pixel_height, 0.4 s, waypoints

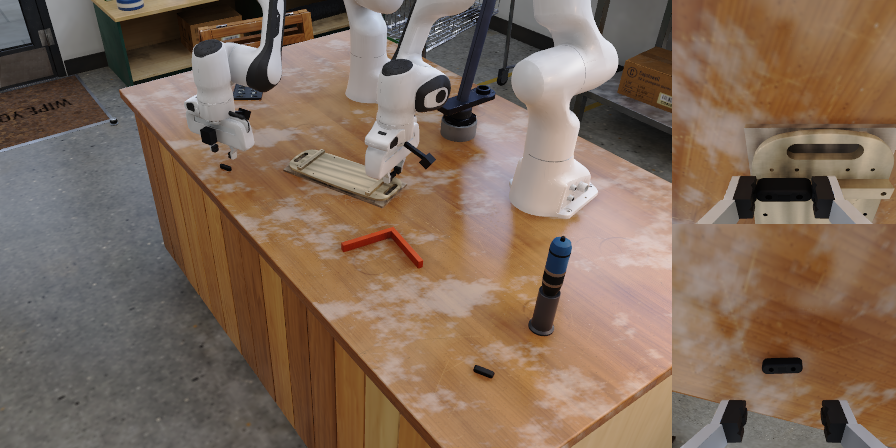R -310 860 1457, 1 100 0, 82 0 -57, 50. L 126 874 1358, 0 100 0, -57 0 -82, 36. Camera 917, -1 60 80, 100 2 0

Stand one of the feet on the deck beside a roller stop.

L391175035500500500464
